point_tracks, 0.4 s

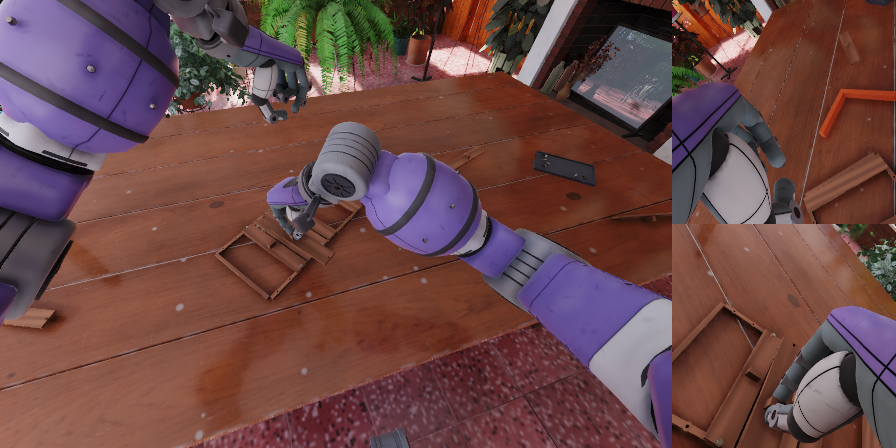R -79 13 494, 0 64 77, -80 -46 39, 0, tips 16 38 124, 16 56 125, 7 45 62, -10 43 56. L -77 -175 434, 4 60 80, -61 65 -46, 4, tips 17 -33 106, 18 -61 108, 6 -43 74, -10 -40 66. Base. Head -17 50. Camera 478, 0 -64 -77
0: (282.9, 181.1, 0.402)
1: (296.6, 232.6, 0.490)
2: (288.7, 227.5, 0.498)
3: (0.016, 0.038, 0.124)
4: (0.016, 0.056, 0.125)
5: (0.007, 0.045, 0.062)
6: (-0.010, 0.043, 0.056)
10: (271.3, 29.8, 0.339)
11: (283.0, 119.8, 0.429)
12: (293.2, 113.0, 0.440)
13: (0.017, -0.033, 0.106)
14: (0.018, -0.061, 0.108)
15: (0.006, -0.043, 0.074)
16: (-0.010, -0.040, 0.066)
base: (0.000, 0.000, 0.000)
head: (-0.292, 0.873)

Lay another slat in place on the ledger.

3: (0.017, 0.047, 0.122)
4: (0.018, 0.046, 0.121)
10: (271.7, 29.9, 0.339)
11: (283.2, 119.8, 0.429)
12: (293.5, 113.1, 0.440)
14: (0.017, -0.061, 0.107)
base: (0.000, 0.057, 0.001)
head: (-0.289, 0.873)
